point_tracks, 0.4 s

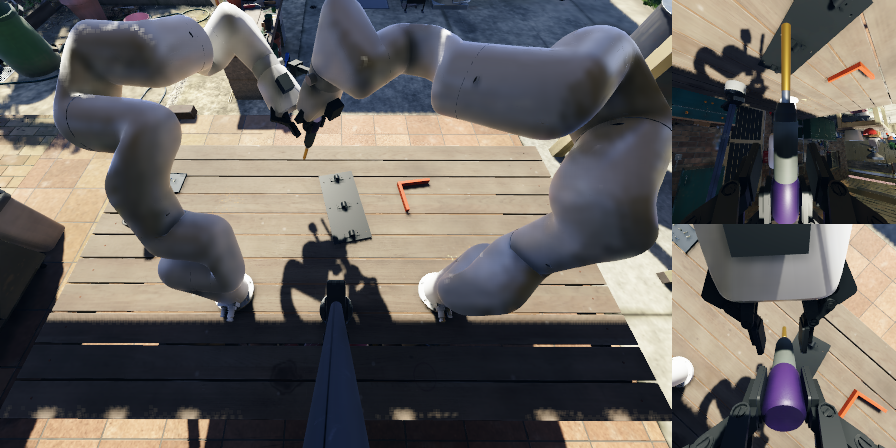R -58 -272 626, -27 20 94, 75 -57 33, 34. L -98 -286 682, 53 80 28, 73 -60 33, 47. Camera 788, 0 -46 -89
0: (323.0, 86.5, 0.513)
1: (305.0, 124.7, 0.617)
2: (321.1, 115.9, 0.635)
10: (275.7, 83.5, 0.648)
11: (309.8, 118.3, 0.693)
12: (291.8, 129.1, 0.671)

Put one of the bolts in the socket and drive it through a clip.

0: (323.2, 86.1, 0.512)
1: (310.2, 121.6, 0.622)
2: (316.1, 118.3, 0.629)
10: (255.6, 76.7, 0.645)
11: (285.3, 116.0, 0.692)
12: (277.0, 120.7, 0.682)
